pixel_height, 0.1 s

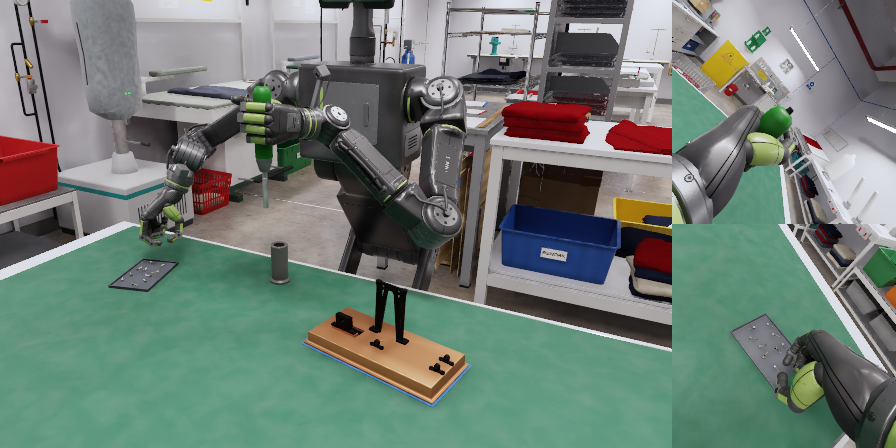R -400 506 1168, 21 96 -15, -95 17 -25, 4, tips 18 33 107, 18 60 108, 6 44 75, -10 40 66, -21 39 60. L -197 155 987, -100 -8 -4, -5 14 99, 0, tips 35 -62 104, 20 -35 70, 5 -35 71, -9 -30 67, -21 -29 65. Base. Camera 562, 0 36 93, 100 -1 0

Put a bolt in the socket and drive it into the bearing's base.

R158245049511508512499t500500500i500500500m500500500r500500500l500500500 L227109408500500499500t499497499i500490488m500490484r499489481l501490479 B500500500
